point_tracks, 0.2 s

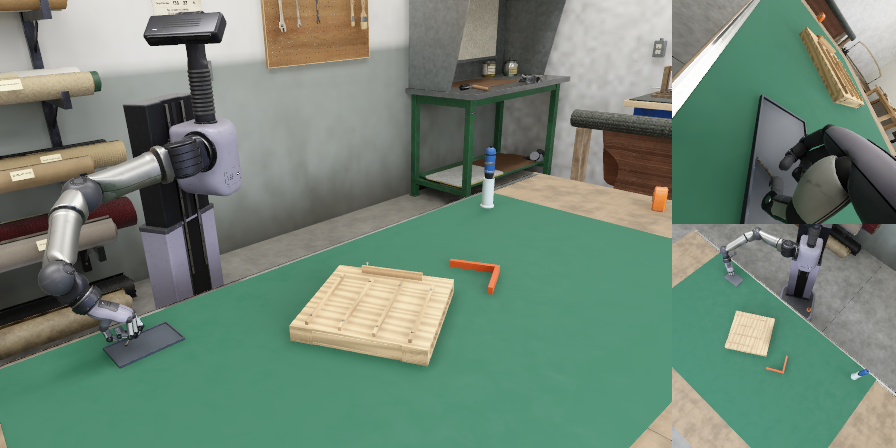R -462 258 1153, 4 93 36, 98 -11 17, 3, tips 14 28 90, 15 51 91, 5 36 62, -8 34 56. Base. Camera 654, -4 -93 -37
0: (113.7, 292.3, 1.109)
1: (118.9, 341.4, 1.151)
2: (129.9, 339.8, 1.155)
3: (0.014, 0.028, 0.090)
4: (0.015, 0.051, 0.091)
5: (0.005, 0.036, 0.062)
6: (-0.008, 0.034, 0.056)
base: (0.000, 0.000, 0.000)

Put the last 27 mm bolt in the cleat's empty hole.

0: (115.8, 294.0, 1.116)
1: (121.0, 343.1, 1.157)
2: (131.9, 340.8, 1.163)
5: (0.006, 0.036, 0.062)
